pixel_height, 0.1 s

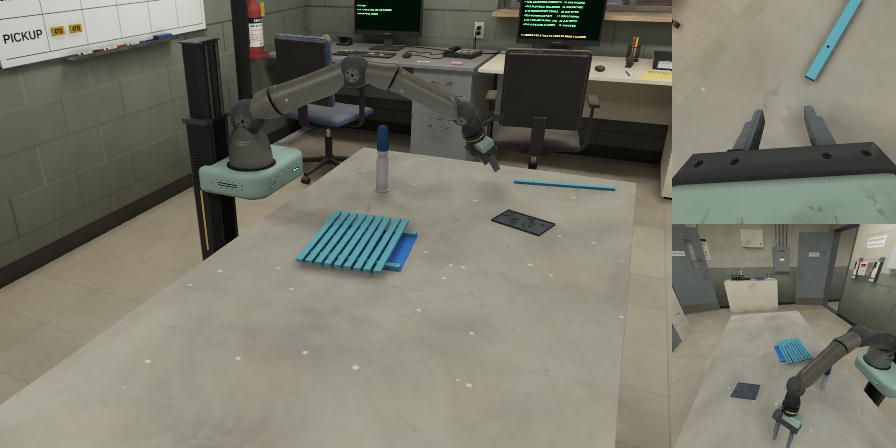R 500 663 1875, 51 83 24, 35 6 -94, 50. Base. Camera 725, -1 42 91, 100 2 0

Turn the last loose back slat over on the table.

R496163061501515490500 B500500500
